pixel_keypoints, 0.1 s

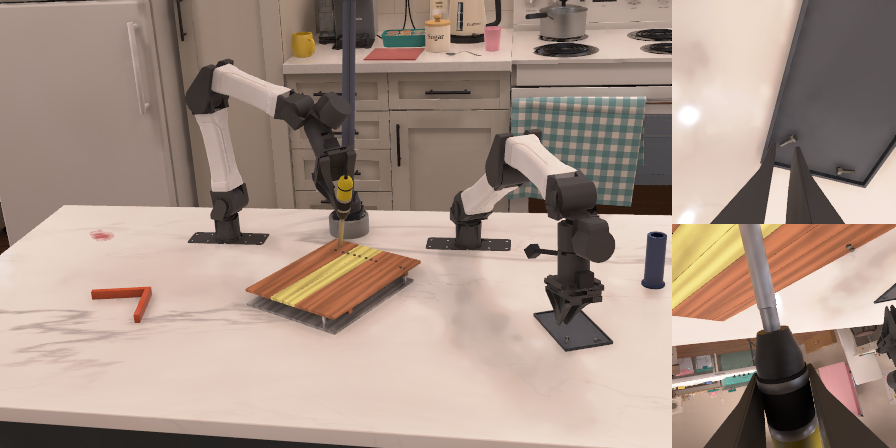R 15 -44 1952, 34 80 -49, 93 -22 28, 32. L 427 179 1688, 5 98 21, 97 -10 22, 12. Camera 1634, -6 -92 -38

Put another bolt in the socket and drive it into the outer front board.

R488406500496473501516465500 L724550500732641498715643501
